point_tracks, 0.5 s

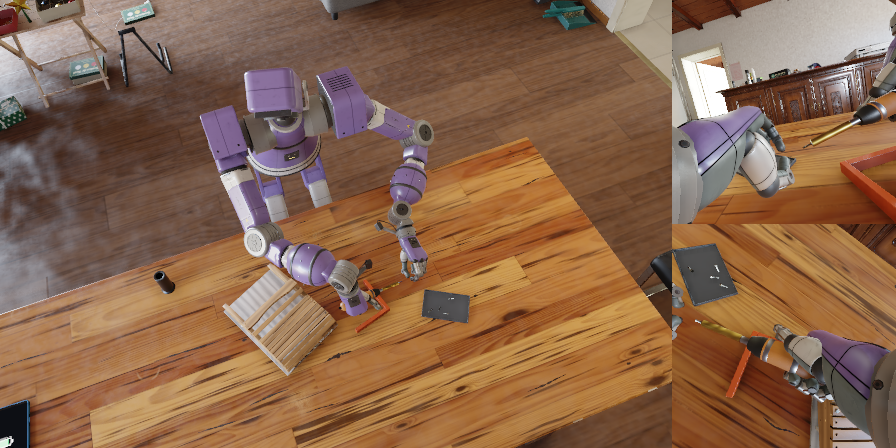R 62 232 1697, -7 -1 100, 38 92 4, 0, tips 66 96 79, 21 31 75, 5 28 62, -11 27 54. L 240 180 1726, -4 96 29, -49 -27 83, 2, tips 17 -34 107, 19 -60 108, 6 -43 74, -10 -40 66. Base. Camera 2397, -7 -53 -84
0: (358.9, 302.5, 1.577)
1: (353.5, 293.5, 1.696)
2: (355.9, 299.3, 1.697)
3: (0.066, 0.096, 0.079)
4: (0.021, 0.031, 0.075)
5: (0.005, 0.028, 0.062)
6: (-0.011, 0.027, 0.054)
10: (412.4, 243.6, 1.692)
11: (407.4, 277.7, 1.735)
12: (411.6, 280.2, 1.717)
13: (0.017, -0.034, 0.107)
14: (0.019, -0.060, 0.108)
15: (0.006, -0.043, 0.074)
16: (-0.010, -0.040, 0.066)
base: (0.000, 0.000, 0.000)

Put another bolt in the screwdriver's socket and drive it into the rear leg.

0: (358.7, 295.4, 1.560)
1: (349.8, 293.9, 1.678)
2: (353.0, 299.6, 1.677)
3: (0.064, 0.095, 0.080)
4: (0.021, 0.031, 0.069)
5: (0.006, 0.030, 0.059)
6: (-0.011, 0.030, 0.050)
10: (412.3, 243.6, 1.692)
11: (407.3, 277.7, 1.735)
12: (411.6, 280.1, 1.717)
15: (0.006, -0.043, 0.073)
16: (-0.010, -0.040, 0.065)
